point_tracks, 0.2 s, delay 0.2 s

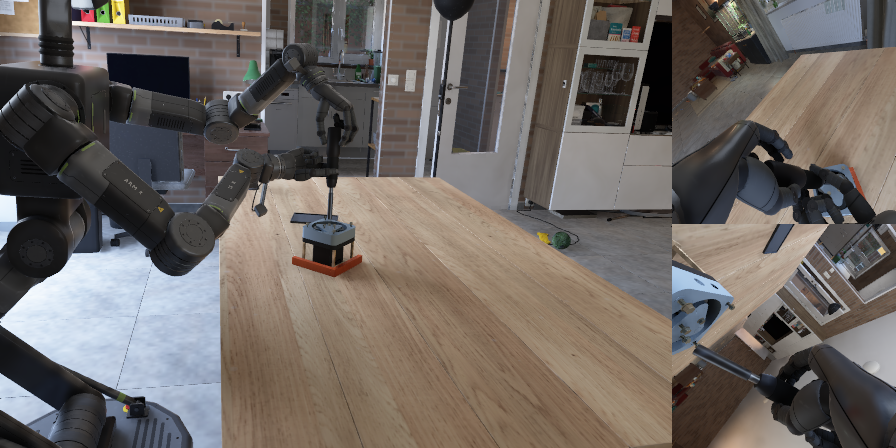R -7 -132 1364, 100 1 -4, 4 -20 98, 20, tips 14 30 123, 23 64 125, 6 67 125, -10 43 56, -22 42 51. L -4 -207 1350, -6 98 20, -95 -11 28, 34, tips 15 -21 124, 24 -69 126, 6 -70 125, -10 -40 65, -22 -39 59. Base. Camera 536, 5 -95 -31
0: (284.1, 169.8, 1.369)
1: (331.6, 171.0, 1.345)
2: (332.4, 169.3, 1.384)
3: (0.014, 0.030, 0.123)
4: (0.023, 0.064, 0.125)
5: (0.006, 0.067, 0.125)
6: (-0.010, 0.043, 0.056)
7: (-0.022, 0.042, 0.051)
10: (336.1, 89.1, 1.327)
11: (323.0, 138.3, 1.358)
12: (343.7, 139.8, 1.343)
13: (0.015, -0.021, 0.124)
14: (0.024, -0.069, 0.126)
15: (0.006, -0.070, 0.125)
16: (-0.010, -0.040, 0.065)
17: (-0.022, -0.039, 0.059)
base: (0.000, 0.000, 0.000)

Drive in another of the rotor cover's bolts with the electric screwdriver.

0: (284.1, 169.2, 1.369)
1: (331.8, 170.1, 1.351)
2: (332.3, 168.9, 1.376)
3: (0.020, 0.054, 0.115)
4: (0.022, 0.050, 0.120)
5: (0.006, 0.054, 0.120)
7: (-0.021, 0.042, 0.051)
10: (336.0, 90.0, 1.328)
11: (324.0, 139.3, 1.358)
12: (342.1, 140.6, 1.345)
13: (0.015, -0.020, 0.124)
14: (0.024, -0.059, 0.126)
15: (0.006, -0.065, 0.125)
16: (-0.010, -0.040, 0.066)
